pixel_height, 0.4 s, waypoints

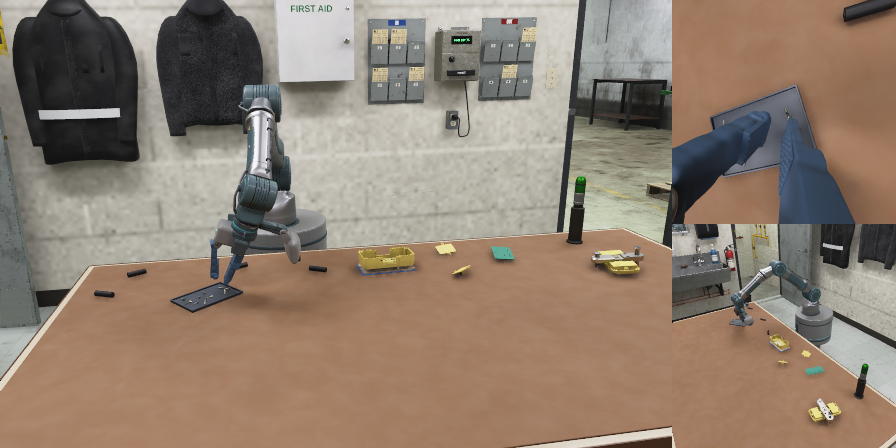R -289 508 1277, -41 90 16, 90 37 22, 16. Base. Camera 550, -1 28 96, 100 2 0

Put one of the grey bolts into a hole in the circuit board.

R220275046540430538500 B500499500
